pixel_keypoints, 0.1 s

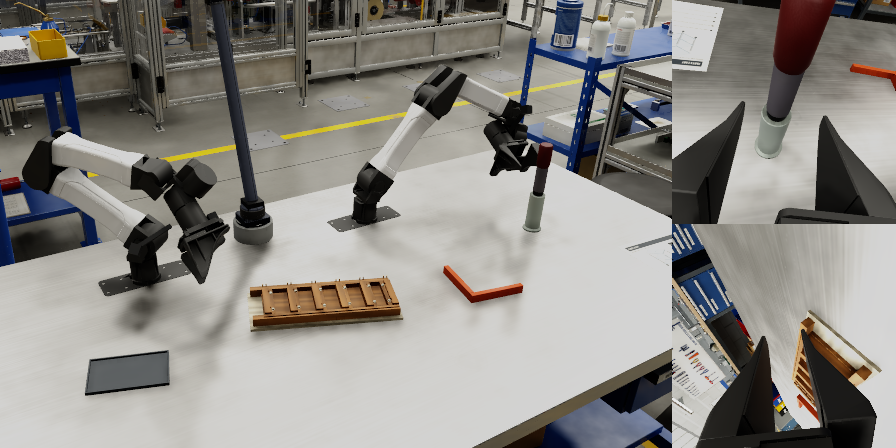R -274 105 1403, 53 81 -24, -30 44 84, 30. L 506 -157 1806, 30 74 -60, -95 14 -29, 65. Camera 873, 2 -88 -48

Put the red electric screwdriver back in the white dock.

R337504500367568500363582500 L670363502
